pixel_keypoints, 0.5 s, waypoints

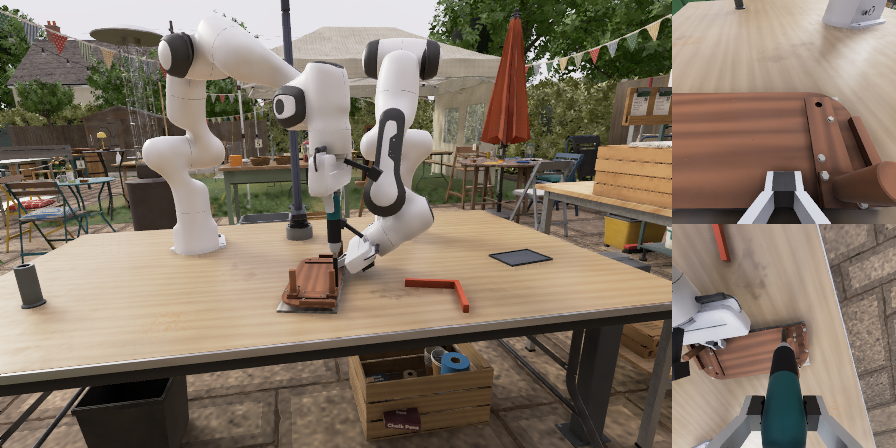R -6 -42 760, 4 97 25, -27 25 -93, 31. L 10 107 973, -83 51 22, 10 -25 96, 0. Camera 380, -3 -97 -25

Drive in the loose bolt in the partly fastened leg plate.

R494386501499467495494473506 L539527503503556507502562499
